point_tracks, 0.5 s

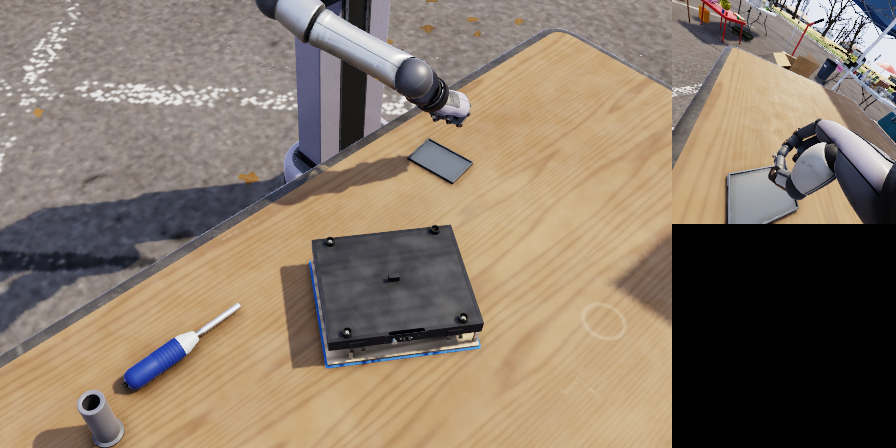R 221 -209 1397, -5 37 93, 99 -8 9, 0, tips 15 33 90, 16 44 91, 6 37 56, -9 35 49. Base. Camera 1788, 1 -64 -77
0: (458.0, 85.7, 1.286)
1: (440.2, 119.3, 1.396)
2: (450.0, 118.6, 1.398)
3: (0.015, 0.033, 0.090)
4: (0.016, 0.044, 0.091)
5: (0.006, 0.037, 0.056)
6: (-0.009, 0.035, 0.049)
base: (0.000, 0.000, 0.000)

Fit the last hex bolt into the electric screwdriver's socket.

0: (464.9, 82.5, 1.288)
1: (440.0, 118.4, 1.392)
2: (448.2, 115.3, 1.399)
3: (0.015, 0.036, 0.089)
4: (0.017, 0.041, 0.090)
